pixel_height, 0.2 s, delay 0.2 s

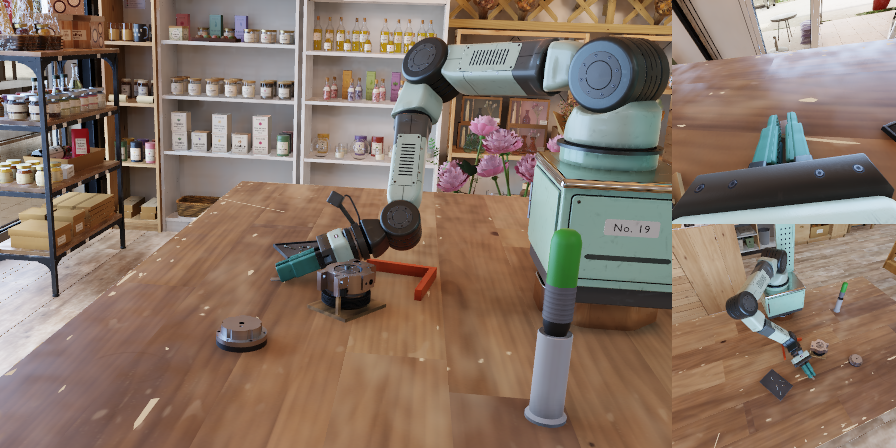R -77 412 1214, -92 37 -11, -12 0 99, 11. Camera 430, 1 26 97, 100 -3 0

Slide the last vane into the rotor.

R283268021501498496498
